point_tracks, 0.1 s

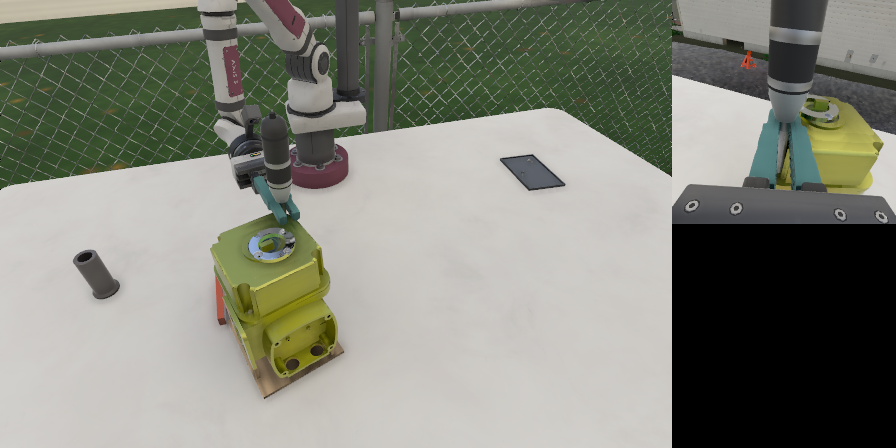R -73 -16 564, 48 67 -57, -87 31 -37, 9. Camera 561, -4 -76 -65
0: (257.0, 166.0, 0.632)
1: (295.1, 209.7, 0.570)
2: (276.9, 215.6, 0.559)

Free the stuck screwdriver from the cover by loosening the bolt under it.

0: (257.1, 166.0, 0.632)
1: (299.6, 208.1, 0.573)
2: (272.2, 217.1, 0.556)
